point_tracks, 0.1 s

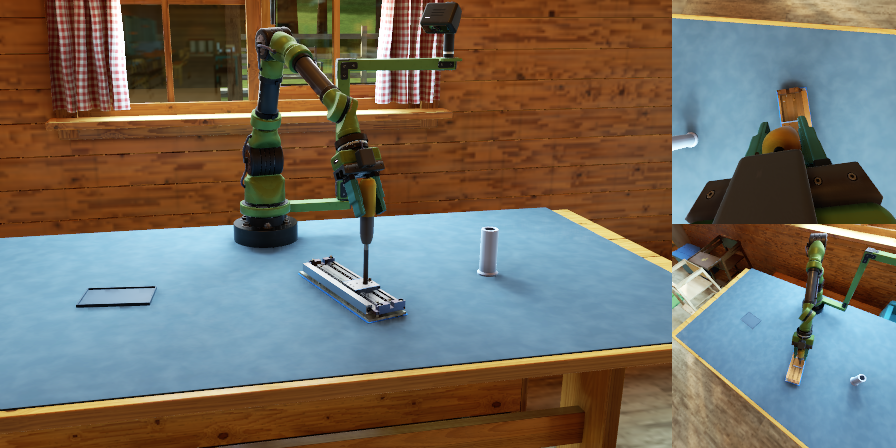R 68 -31 1464, 25 95 -18, -87 14 -48, 39. Camera 570, 0 -96 -28
0: (353.5, 152.6, 1.486)
1: (380.9, 206.0, 1.479)
2: (356.3, 209.7, 1.450)

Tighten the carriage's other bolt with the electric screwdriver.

0: (353.6, 149.9, 1.485)
1: (378.9, 203.7, 1.476)
2: (358.4, 206.8, 1.452)
